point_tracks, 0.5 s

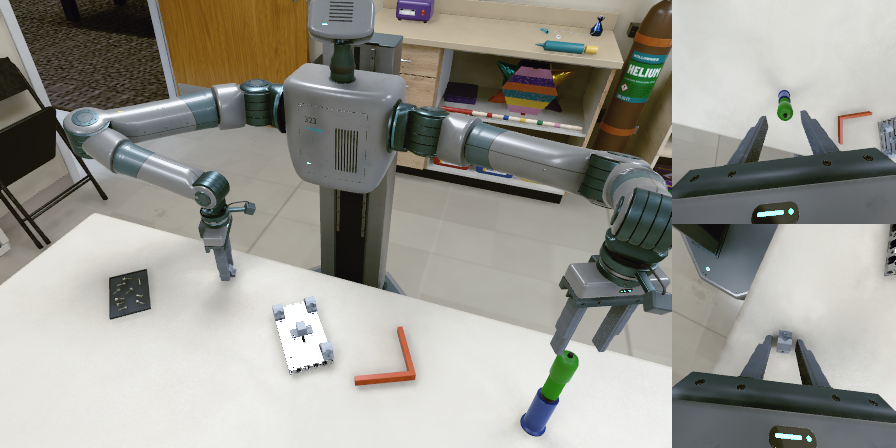R -294 121 1235, 0 78 63, 3 63 -78, 44. L 399 196 753, -1 78 63, -100 5 -8, 62. Base. Camera 889, 1 -78 -63
0: (218.8, 234.2, 1.159)
1: (227.6, 260.0, 1.260)
2: (223.9, 276.7, 1.210)
10: (606.7, 292.3, 0.677)
11: (554.6, 343.9, 0.750)
12: (602.1, 340.6, 0.756)
base: (0.000, 0.000, 0.000)

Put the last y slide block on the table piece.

0: (218.6, 234.0, 1.159)
1: (226.2, 265.4, 1.242)
2: (225.0, 270.6, 1.227)
